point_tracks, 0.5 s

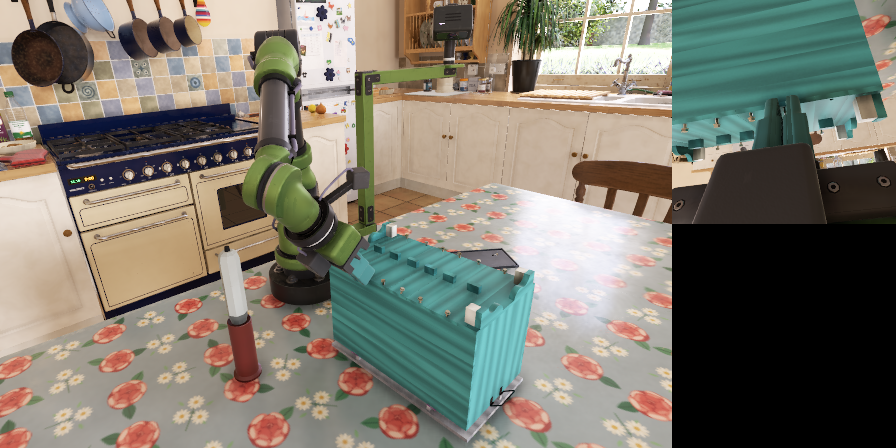R 38 73 608, 51 53 68, -66 -26 70, 6. Camera 500, -5 -92 -39
0: (317.8, 230.2, 0.527)
1: (366.3, 274.1, 0.599)
2: (354.2, 268.1, 0.617)

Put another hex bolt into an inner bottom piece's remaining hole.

0: (316.8, 231.5, 0.526)
1: (364.2, 274.7, 0.600)
2: (354.7, 270.0, 0.614)
